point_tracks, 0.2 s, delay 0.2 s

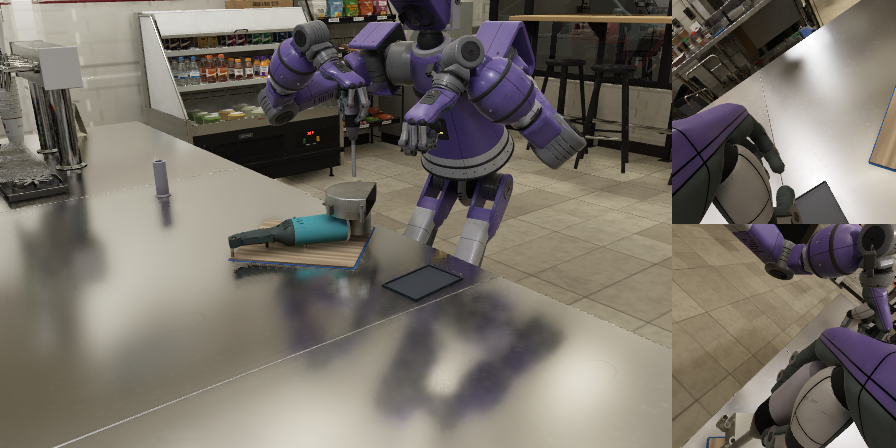R 42 -265 1532, 8 94 34, 76 17 -63, 29, tips 15 22 124, 24 65 125, 6 66 126, -10 43 55. L 172 -139 1277, 2 94 35, 76 -24 60, 7, tips 17 -31 107, 18 -63 108, 6 -43 74, -10 -40 66. Base. Camera 572, -2 -94 -34
0: (348.8, 65.7, 1.492)
1: (344.6, 115.0, 1.548)
2: (360.0, 116.1, 1.517)
3: (0.015, 0.022, 0.124)
4: (0.024, 0.065, 0.125)
5: (0.006, 0.066, 0.126)
6: (-0.010, 0.043, 0.055)
10: (420.4, 96.7, 1.234)
11: (423.1, 154.4, 1.285)
12: (414.3, 156.7, 1.269)
13: (0.017, -0.031, 0.107)
14: (0.018, -0.063, 0.108)
15: (0.006, -0.043, 0.074)
16: (-0.010, -0.040, 0.066)
base: (0.000, 0.000, 0.000)

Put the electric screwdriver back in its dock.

0: (348.9, 65.2, 1.491)
1: (346.9, 114.6, 1.543)
2: (357.7, 115.4, 1.521)
3: (0.018, 0.053, 0.114)
4: (0.021, 0.049, 0.120)
5: (0.006, 0.052, 0.121)
6: (-0.010, 0.043, 0.056)
10: (420.4, 96.7, 1.234)
11: (423.2, 154.4, 1.285)
12: (414.3, 156.7, 1.268)
13: (0.017, -0.030, 0.107)
14: (0.018, -0.062, 0.108)
15: (0.006, -0.044, 0.073)
